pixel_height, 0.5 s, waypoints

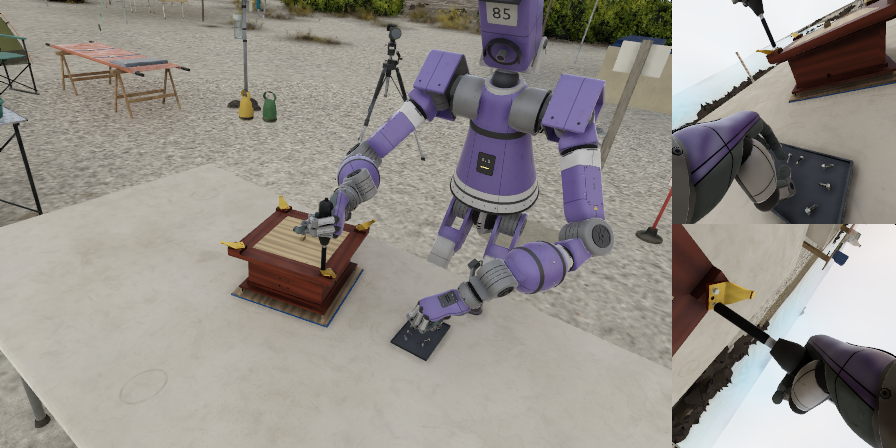R -47 489 829, -93 10 -36, 37 8 -93, 0, tips 12 50 118, 20 32 117, 7 41 73, -10 38 71. L 268 738 822, -17 97 14, 97 14 22, 3, tips 18 -34 107, 18 -60 108, 7 -43 74, -10 -40 66. Base. Camera 763, 4 49 87, 100 -7 0

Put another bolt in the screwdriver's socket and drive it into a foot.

R297232270500500501500t517520488i502491494m500500497r500501494 L421326026500500500501t500500500i500500500m500500500r500500500 B500500500
